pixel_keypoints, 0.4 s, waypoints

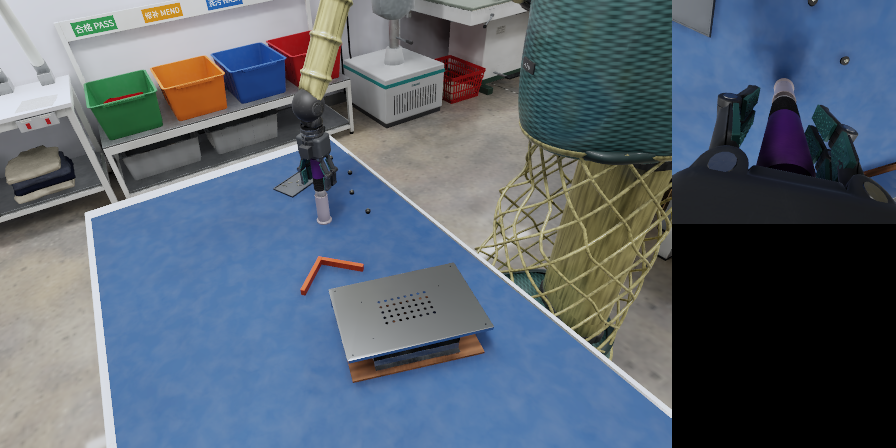R -51 -131 1279, 9 78 61, 84 27 -47, 70. Base. Camera 831, -9 -78 -61

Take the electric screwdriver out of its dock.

R477379501476430494489435509 B500500500
